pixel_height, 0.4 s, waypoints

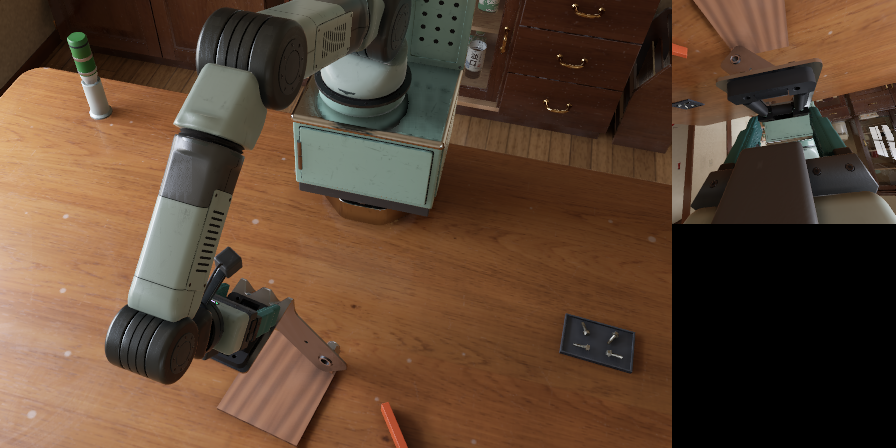R -117 790 519, 32 68 66, -90 0 44, 69. Camera 1002, 1 77 64, 100 -1 0

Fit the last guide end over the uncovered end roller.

R245303210501500499490
